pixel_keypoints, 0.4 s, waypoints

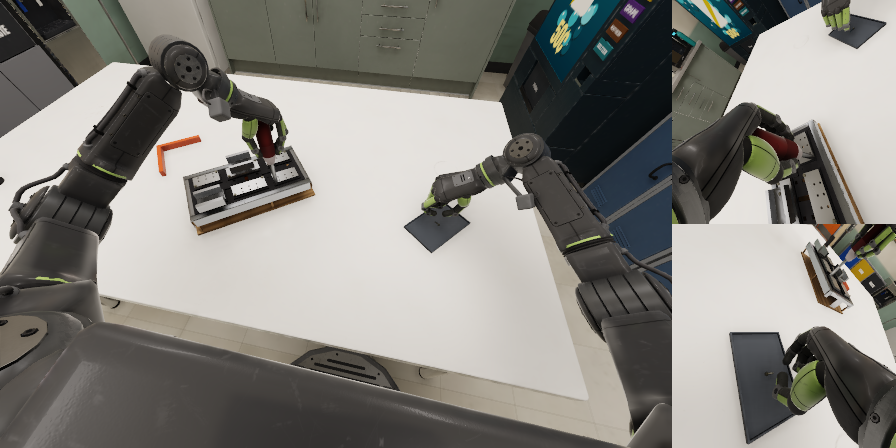R 260 -22 651, -3 56 83, -100 -8 1, 4, tips 18 33 106, 18 61 108, 6 44 74, -10 40 66, -21 39 60. L -151 -170 577, -4 55 83, -84 42 -33, 25, tips 16 -22 124, 25 -61 126, 7 -63 125, -10 -44 56, -22 -42 51. Base. Head 12 56. Camera 553, 0 -56 -83

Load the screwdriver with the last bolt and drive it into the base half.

R618439515604486517592489507t500500500i500499500m500500500r500500500l500500500 L422315513428394514439387505t497471491i497513495m499512495r500502500l501501501 B500499500 E503500
